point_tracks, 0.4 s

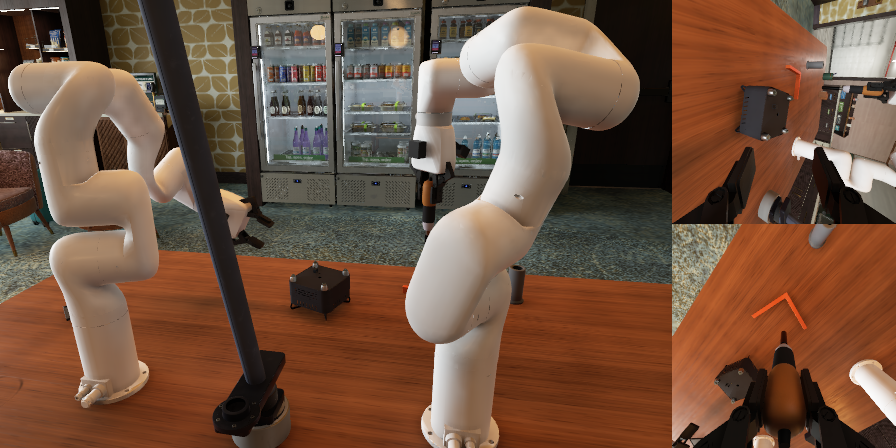R 217 -77 1036, 1 95 32, 52 27 -81, 34. L -195 21 1159, 87 50 -5, 44 -80 -40, 60. Camera 582, -2 -94 -33
0: (432.1, 137.3, 0.997)
1: (421.3, 187.4, 1.057)
2: (437.3, 192.2, 1.014)
10: (219.8, 207.9, 1.165)
11: (265.3, 218.6, 1.143)
12: (253.8, 243.2, 1.175)

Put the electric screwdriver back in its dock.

0: (472.0, 134.8, 1.009)
1: (465.5, 185.7, 1.057)
2: (470.1, 187.8, 1.039)
10: (217.8, 206.7, 1.166)
11: (263.1, 217.3, 1.143)
12: (251.8, 242.0, 1.175)
